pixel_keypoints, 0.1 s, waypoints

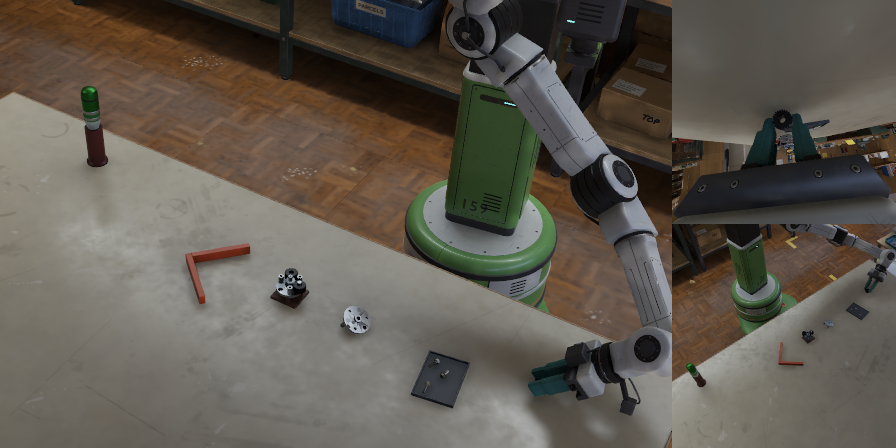R 363 281 1786, -75 31 58, -34 58 -74, 25. Base. Camera 1349, 5 -78 -63

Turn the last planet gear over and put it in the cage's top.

R758685488703713486701725497 B500501500
